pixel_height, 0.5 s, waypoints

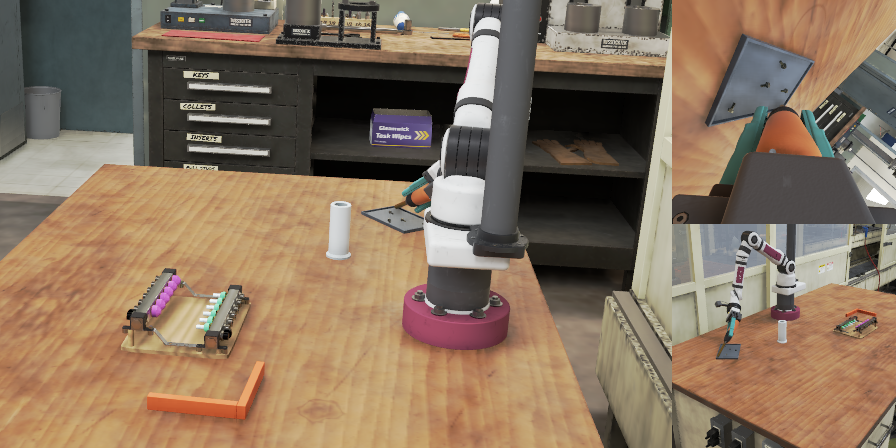R 192 594 1977, -43 55 72, -65 -74 18, 32. Camera 652, 1 31 95, 100 -5 0

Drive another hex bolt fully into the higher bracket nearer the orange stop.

R414199057517469435468
